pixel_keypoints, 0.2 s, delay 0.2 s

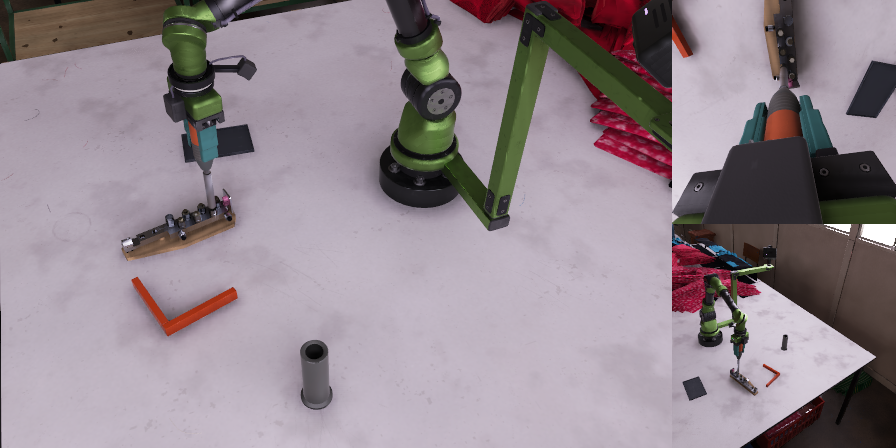R -224 -132 1077, -4 66 75, -58 -62 52, 35. Camera 858, -1 -71 -70

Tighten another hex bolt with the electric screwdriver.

R354283515367379517362370501
